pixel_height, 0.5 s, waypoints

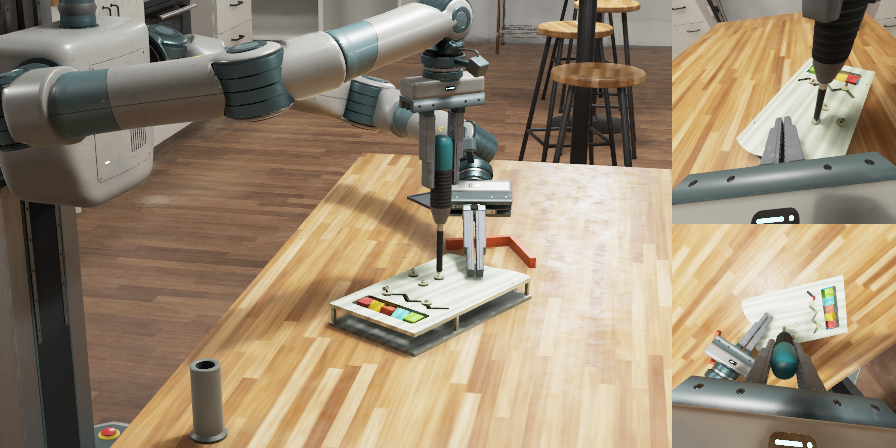R 163 509 1738, 0 100 0, -91 0 -42, 35. L 224 665 1739, -6 61 -79, -100 0 7, 4. Base. Camera 720, 0 32 95, 100 1 0

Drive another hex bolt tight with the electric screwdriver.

R439182203500500500465 L474269051501500500503 B500500500
